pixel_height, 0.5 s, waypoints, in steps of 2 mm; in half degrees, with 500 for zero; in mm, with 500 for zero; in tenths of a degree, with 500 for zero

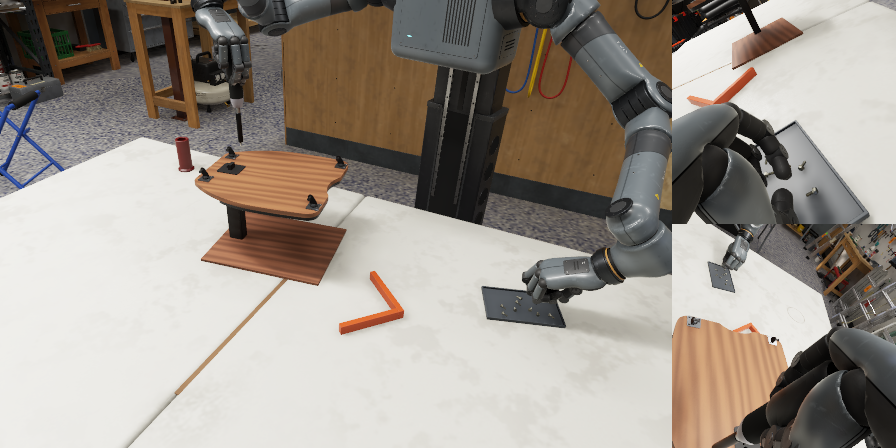R -209 279 1010, -1 100 -5, 62 -3 -78, 19, tips 17 26 123, 25 63 124, 6 60 124, -14 43 57. L 424 611 707, -1 97 23, 97 7 -23, 0, tips 17 -35 107, 25 -58 109, 6 -44 75, -13 -41 67. Base. Camera 1406, 1 54 84, 100 -2 0

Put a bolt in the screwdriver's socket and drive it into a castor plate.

R226085555499500500486t505535487i498478490m500489495r500500500 L543296398t500500500i500500500m500500499r500500500 B500500500
